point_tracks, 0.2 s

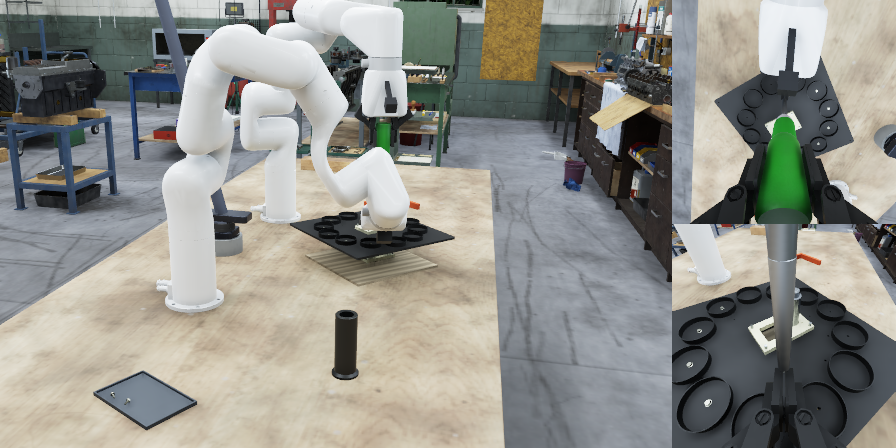R 107 5 1575, -1 18 98, 100 2 0, 2. L 109 -205 1538, -1 95 30, -100 2 -9, 34. Camera 596, 2 -96 -29
0: (384.0, 215.3, 1.457)
1: (375.4, 224.9, 1.575)
2: (384.6, 225.0, 1.575)
10: (383.4, 82.0, 1.502)
11: (370.5, 134.8, 1.536)
12: (393.5, 134.6, 1.540)

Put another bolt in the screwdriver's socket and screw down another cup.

0: (384.0, 215.3, 1.457)
1: (372.2, 224.8, 1.575)
2: (387.7, 225.1, 1.575)
10: (383.4, 82.0, 1.502)
11: (377.8, 134.8, 1.537)
12: (386.3, 134.7, 1.539)
